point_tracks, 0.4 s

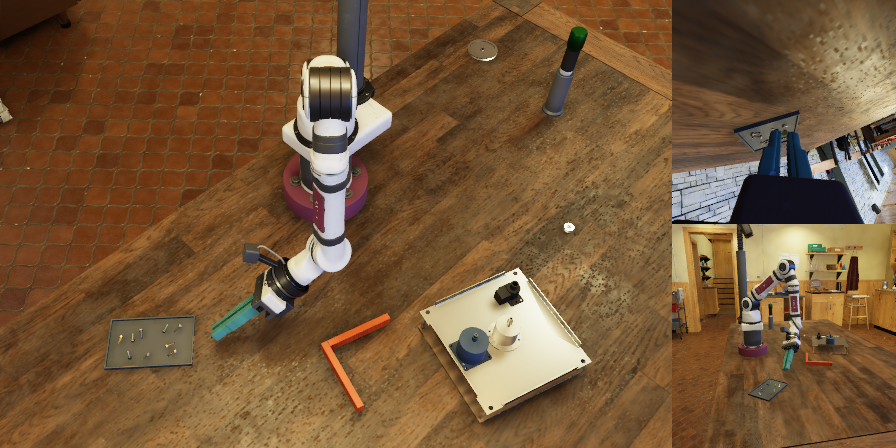R -196 178 1206, -76 56 33, 1 51 -86, 6. Camera 1880, 2 -61 -79
0: (270.7, 290.8, 1.167)
1: (219.9, 323.8, 1.217)
2: (217.8, 333.7, 1.195)

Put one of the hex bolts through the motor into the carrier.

0: (320.1, 280.4, 1.148)
1: (278.0, 321.4, 1.210)
2: (272.3, 327.0, 1.188)
